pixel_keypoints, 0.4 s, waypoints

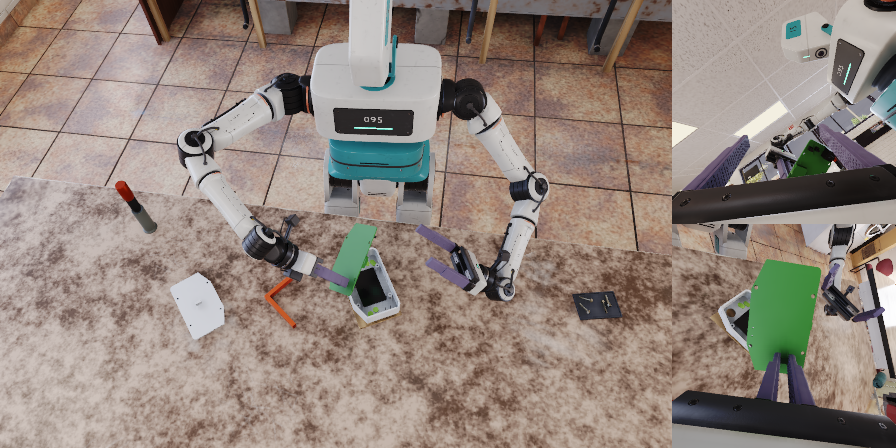R 12 145 1338, 72 39 57, 58 11 -81, 13. L 225 54 1299, -81 -46 -36, -5 -56 83, 128. Base. Camera 2176, -7 -53 -84

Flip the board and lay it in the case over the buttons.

R490559503516585507521585518 L632560501592503501604556501 B500500500
